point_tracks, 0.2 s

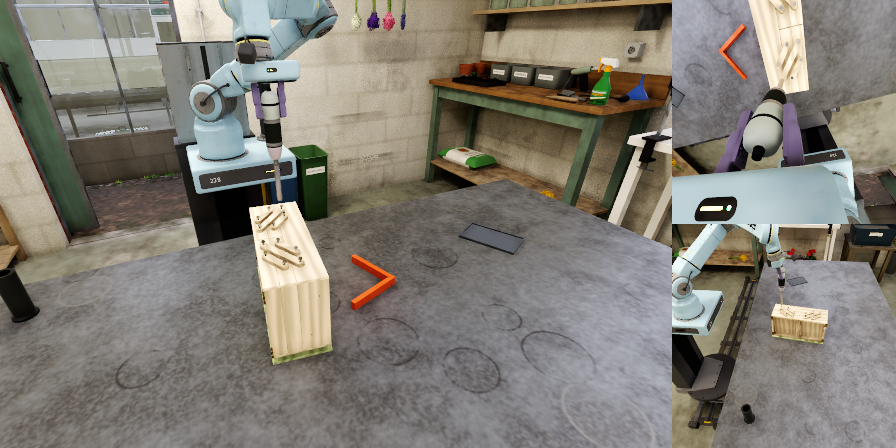R -140 -213 680, 9 97 24, -95 16 -25, 33. Base. Camera 521, -2 -88 -48
0: (251.8, 42.6, 0.651)
1: (275.2, 110.1, 0.687)
2: (247.3, 112.3, 0.673)
base: (0.000, 0.000, 0.000)

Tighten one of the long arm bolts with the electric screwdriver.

0: (252.4, 45.4, 0.653)
1: (272.6, 112.7, 0.687)
2: (251.3, 114.5, 0.677)
